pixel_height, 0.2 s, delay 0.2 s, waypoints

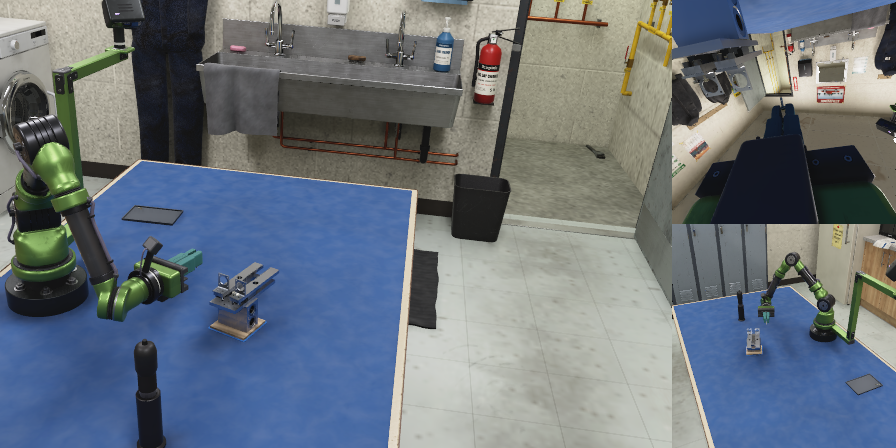R -250 665 1219, 48 2 88, -88 1 48, 6. Camera 832, 3 42 91, 100 -6 0

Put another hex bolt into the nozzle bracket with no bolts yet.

R193267150502506499494
